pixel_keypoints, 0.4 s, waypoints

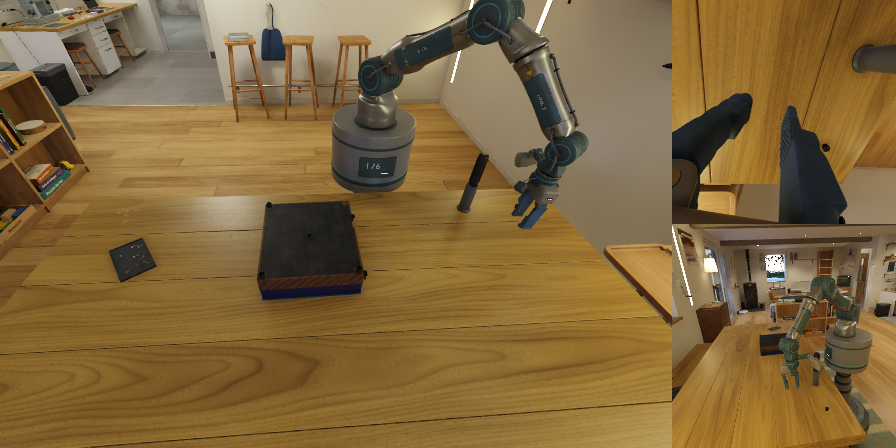R 582 -32 978, -4 65 76, 2 -76 65, 40. Base. Camera 1467, 2 -75 -67

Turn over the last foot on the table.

R705426582690474580676457571 B500500500
